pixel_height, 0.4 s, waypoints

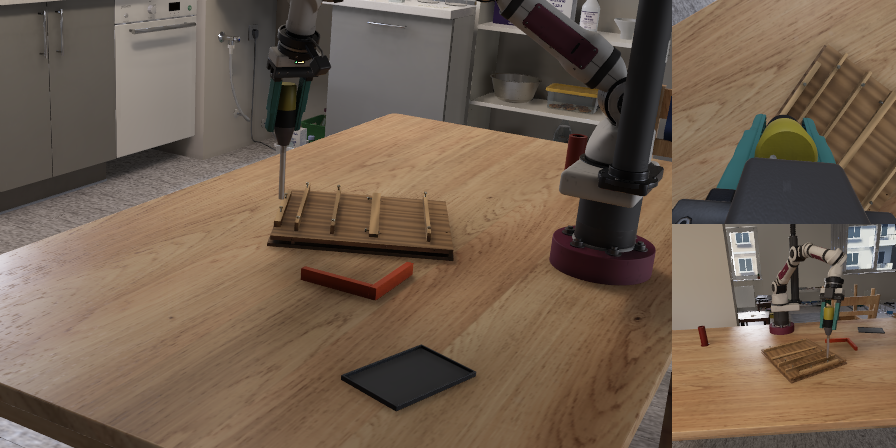R -68 376 1618, -13 96 26, 90 0 44, 38. Camera 567, 2 32 95, 100 -6 0

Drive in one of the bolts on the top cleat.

R283127182500500500490
